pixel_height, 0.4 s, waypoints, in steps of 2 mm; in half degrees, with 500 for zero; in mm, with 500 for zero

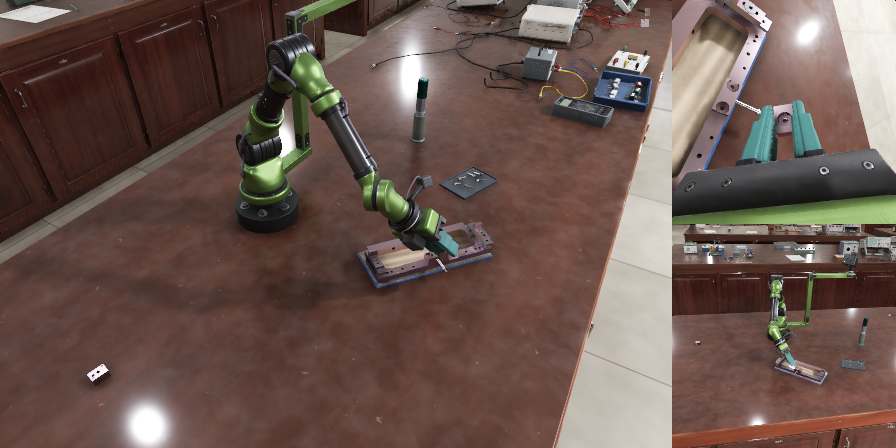R 220 700 766, 69 72 8, 64 -56 -53, 21. Camera 1572, -1 63 77, 100 2 0

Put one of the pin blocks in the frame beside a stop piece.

R464236432544526499479
